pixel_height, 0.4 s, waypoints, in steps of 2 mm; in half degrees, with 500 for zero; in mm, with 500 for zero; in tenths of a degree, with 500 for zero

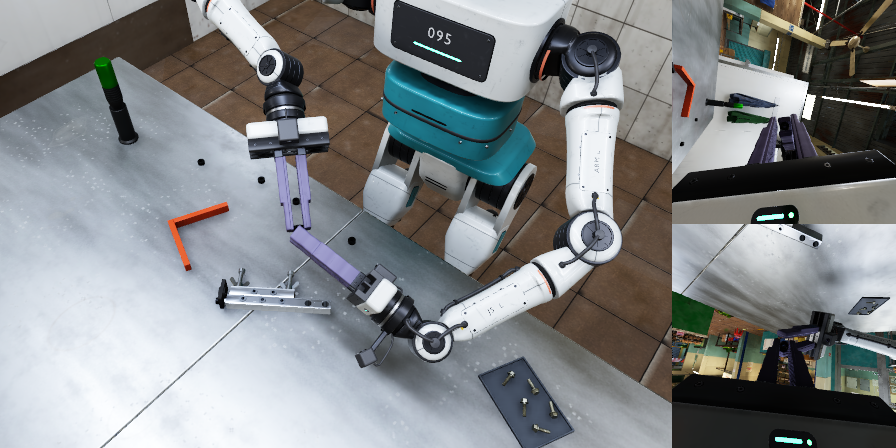R -55 699 595, 13 50 -86, 99 0 15, 15. L -51 711 574, -79 -35 51, 7 -87 -49, 26. Base. Camera 1723, 1 76 65, 100 -1 0

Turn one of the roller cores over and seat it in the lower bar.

R294217512502501500494 L309246502500500500500 B500500500
